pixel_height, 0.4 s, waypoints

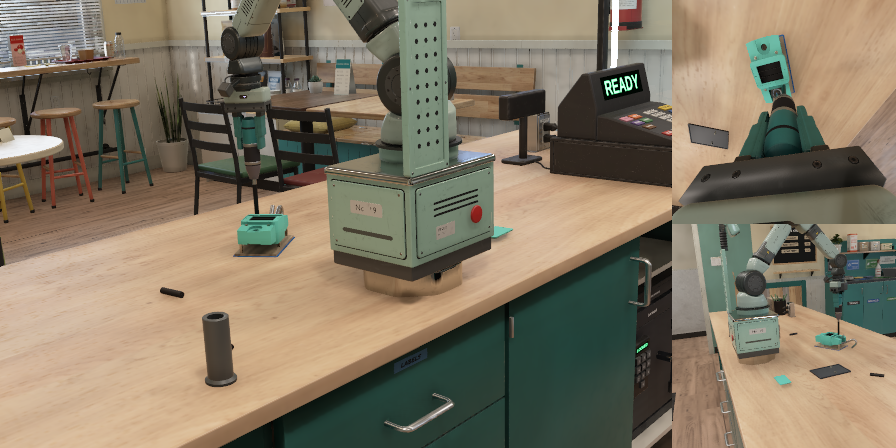R -207 320 1952, 1 100 1, -97 1 24, 36. Camera 552, -1 26 97, 100 5 0

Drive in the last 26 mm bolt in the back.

R251144226500500500464
